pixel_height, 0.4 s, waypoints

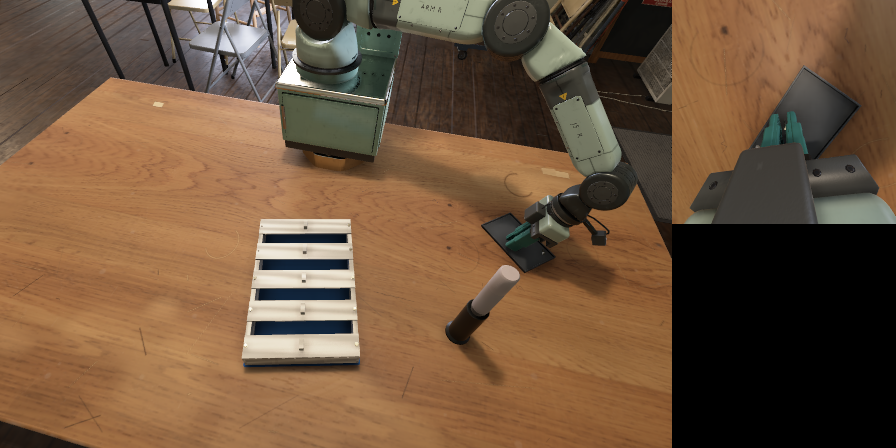R 439 629 451, -29 95 10, 35 0 94, 11. Camera 651, 3 79 62, 100 -4 0

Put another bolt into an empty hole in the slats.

R513242018500500500489
